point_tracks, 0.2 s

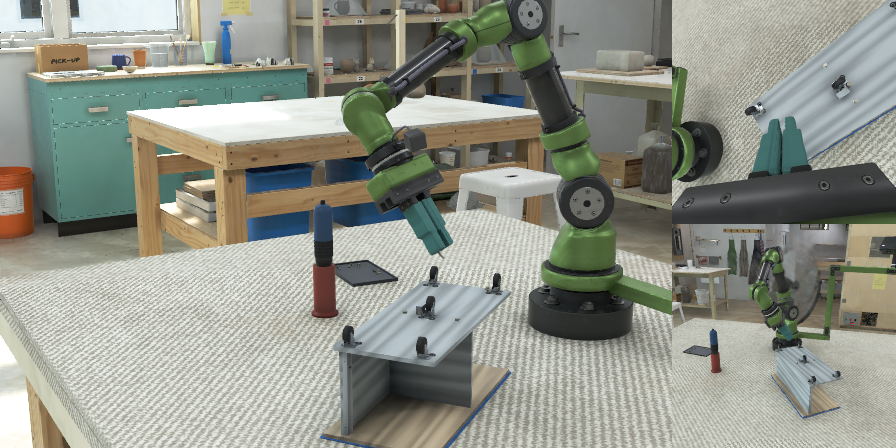R 145 26 1358, 49 86 -13, -75 34 -57, 6. Camera 540, -2 -97 -23
0: (395.5, 168.7, 1.374)
1: (443.7, 238.1, 1.365)
2: (430.9, 244.5, 1.350)

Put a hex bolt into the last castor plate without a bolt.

0: (429.0, 155.4, 1.356)
1: (460.2, 233.4, 1.370)
2: (449.8, 237.9, 1.360)
